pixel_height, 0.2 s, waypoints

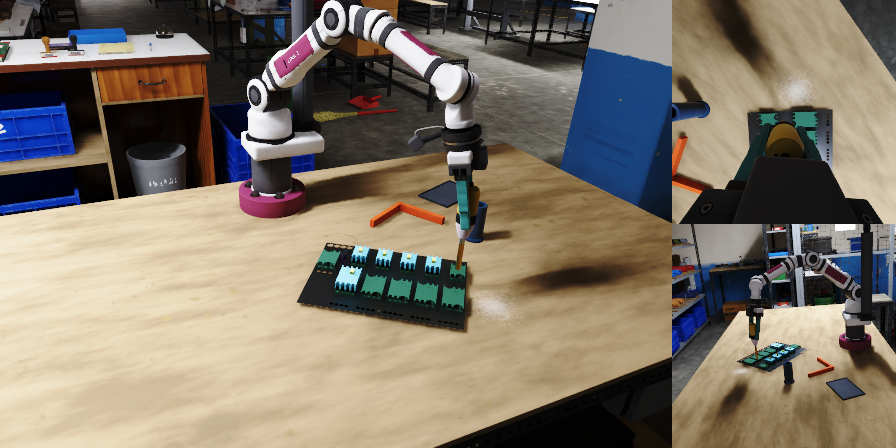R 256 460 901, 19 98 -7, -35 0 -94, 37. Camera 621, 1 47 88, 100 -2 0

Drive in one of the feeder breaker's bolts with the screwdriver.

R469216156500505500464
